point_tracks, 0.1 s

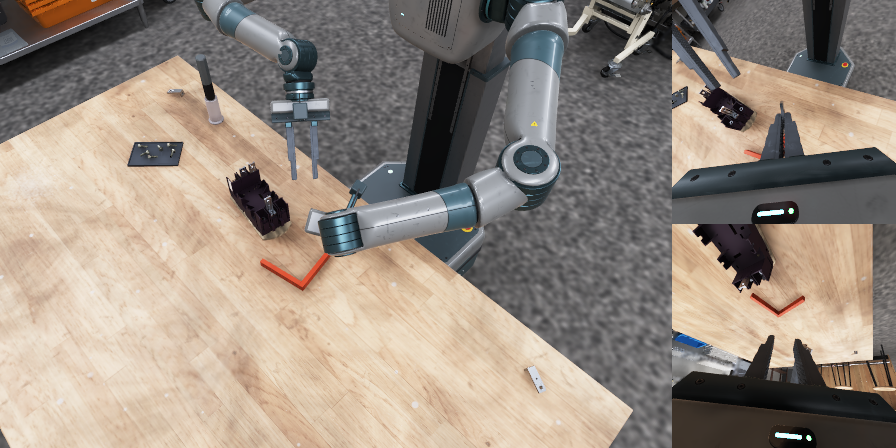R -72 -115 1145, 5 98 21, 100 -6 4, 36. L 3 1 1116, -2 -6 100, 96 26 4, 4. Base. Camera 1083, 0 -59 -81
0: (300.2, 119.7, 1.120)
1: (291.5, 173.6, 1.144)
2: (315.8, 172.2, 1.147)
10: (338.0, 226.7, 0.996)
11: (341.6, 224.7, 1.116)
12: (331.4, 221.9, 1.116)
base: (0.000, 0.000, 0.000)

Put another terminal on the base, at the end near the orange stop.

0: (300.2, 119.7, 1.121)
1: (291.4, 173.6, 1.144)
2: (315.8, 172.2, 1.147)
10: (314.3, 214.7, 1.002)
11: (319.0, 207.1, 1.121)
12: (310.1, 206.7, 1.120)
